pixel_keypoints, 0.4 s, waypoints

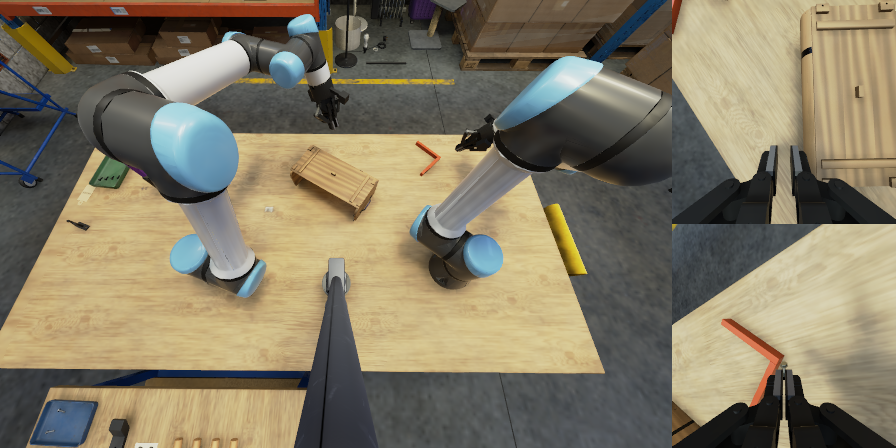R 520 -319 927, -38 10 92, 84 45 30, 2. L -12 -371 815, 28 52 81, -56 77 -30, 12. Camera 839, 0 -38 -93

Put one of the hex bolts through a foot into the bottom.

R636364483604376475605377474 L508279463510336477515328477
